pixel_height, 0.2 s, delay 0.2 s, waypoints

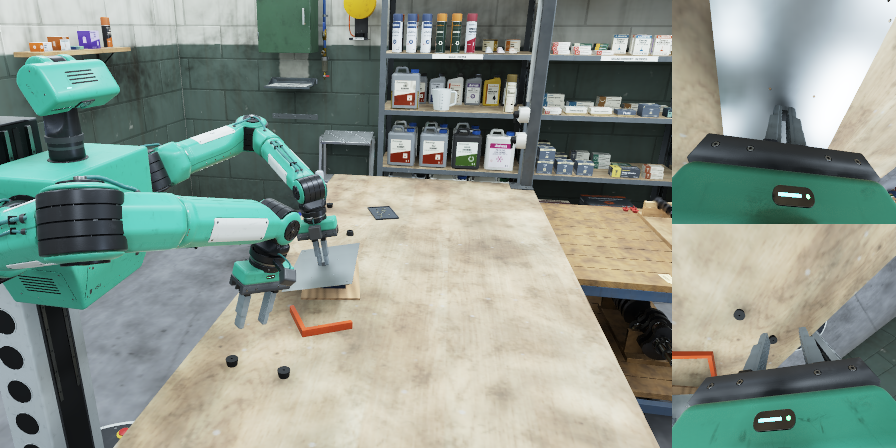R -164 536 914, -26 97 -2, -73 -21 -64, 44. L -35 615 1370, 17 98 -6, 98 -18 -10, 7. Base. Camera 720, 0 35 94, 100 0 0

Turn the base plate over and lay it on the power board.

R245323155505466493500 L329253088504495510493 B500500500
